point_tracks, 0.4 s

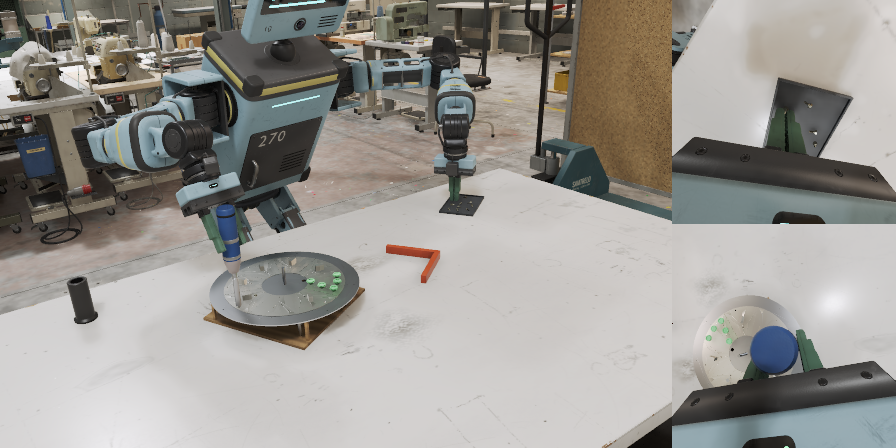R -196 34 1110, 38 92 -1, -74 30 -60, 34. L 346 -81 1747, 6 92 39, 92 10 -39, 2. Base. Camera 645, -6 -92 -39
0: (204.8, 181.7, 1.111)
1: (241.5, 236.9, 1.126)
2: (216.8, 246.2, 1.093)
10: (454.2, 155.8, 1.701)
11: (457.3, 195.7, 1.743)
12: (449.9, 195.0, 1.751)
base: (0.000, 0.000, 0.000)

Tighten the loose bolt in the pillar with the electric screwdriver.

0: (203.5, 181.3, 1.112)
1: (232.9, 239.2, 1.117)
2: (223.8, 242.6, 1.105)
10: (454.1, 156.1, 1.701)
11: (456.9, 195.9, 1.744)
12: (450.1, 195.3, 1.752)
